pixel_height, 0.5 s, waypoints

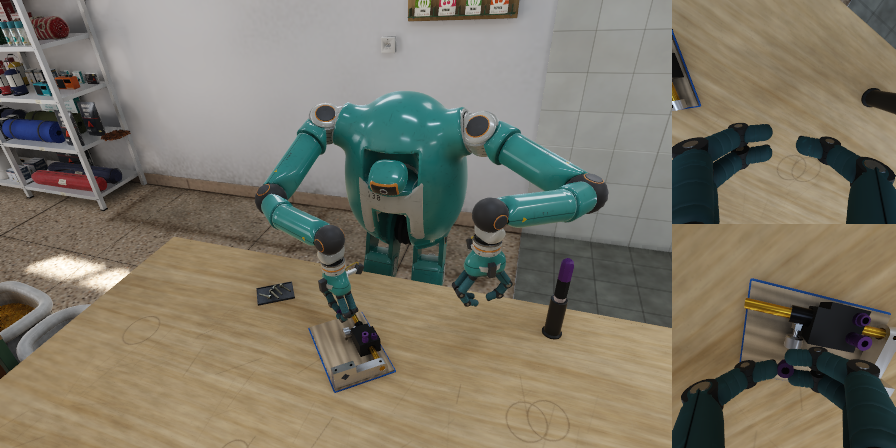R -60 828 877, 3 100 -3, 56 -4 -82, 7, tips 0 -14 129, 12 9 130, -12 11 130. L 275 733 792, 0 100 0, 99 0 13, 22, tips 0 20 129, 12 -19 131, -12 -19 131. Base. Camera 906, -5 53 85, 100 9 0

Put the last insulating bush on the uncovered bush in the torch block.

R369324087499484500496t500502499i500500500m500497499 L480300173500500500499t500500500i500500500m500500500 B500500500
